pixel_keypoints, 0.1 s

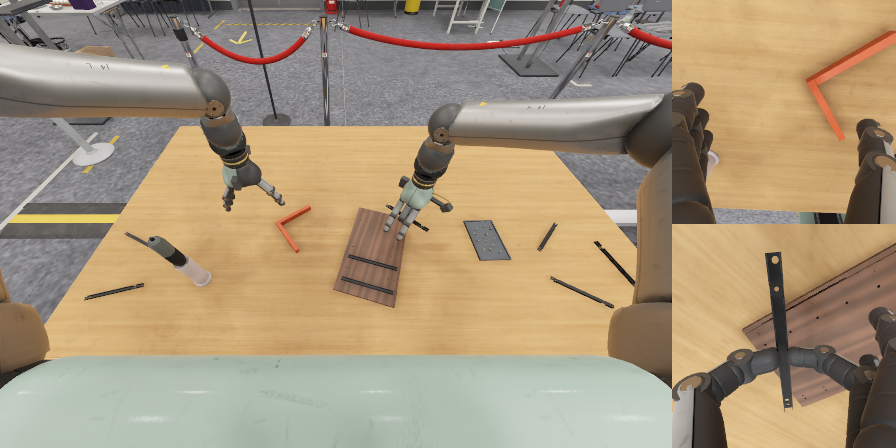R 220 -20 703, -3 60 80, -66 58 -47, 4, tips 0 -12 129, 23 77 145, 0 9 131, -23 78 145. L -236 -66 658, 0 57 82, 100 0 0, 126, tips 0 76 145, 23 -74 147, 0 -74 147, -23 -74 147. Base. Head 0 55. Camera 635, 0 -57 -82

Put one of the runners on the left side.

R573439517562480512560484517t500505497i500500500m500493496r500500499 L404417500
